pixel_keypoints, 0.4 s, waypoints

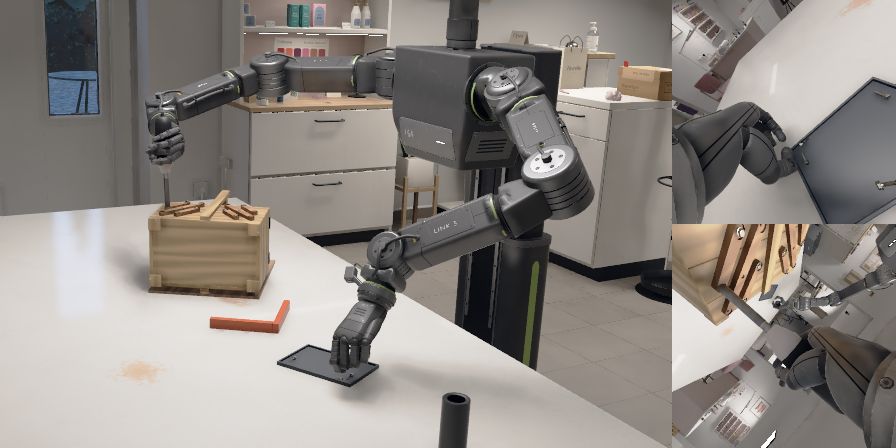R -374 -137 1768, -41 42 -81, 91 29 -31, 0, tips 14 40 101, 20 46 104, 5 28 96, -11 39 103, -23 39 91. L 20 240 1417, -4 96 26, 58 -19 79, 3, tips 14 -28 90, 15 -51 92, 6 -36 62, -9 -34 56, -18 -33 50. Base. Camera 622, 4 -97 -26

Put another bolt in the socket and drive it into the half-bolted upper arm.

R348371501312399501320403501t501515492i497487494m500499499l499498499 L514615500515713502506722499t500499500i500500500m500499500r500500500l500500499 B500500500
